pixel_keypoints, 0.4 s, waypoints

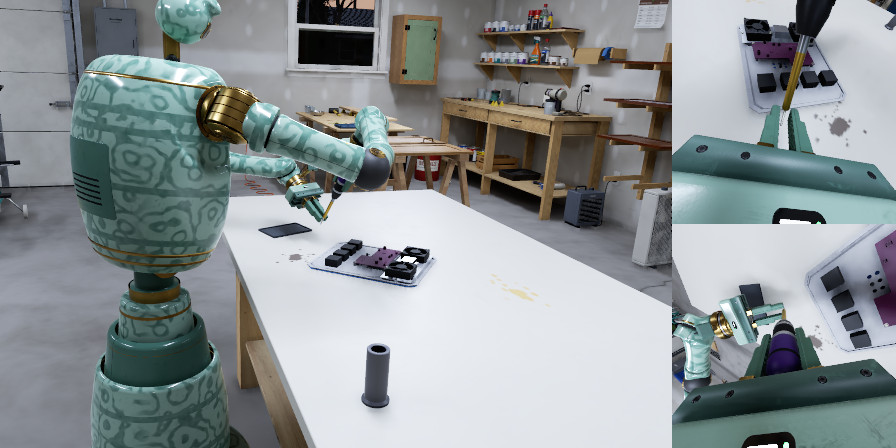R 16 -118 1640, -38 72 58, 59 68 -45, 32. L -45 -22 1729, 56 72 -41, -72 17 -68, 13. Base. Camera 557, 4 -96 -28

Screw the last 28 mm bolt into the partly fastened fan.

R531377479514427474519433483 L445416513454463520464459513 B500500500
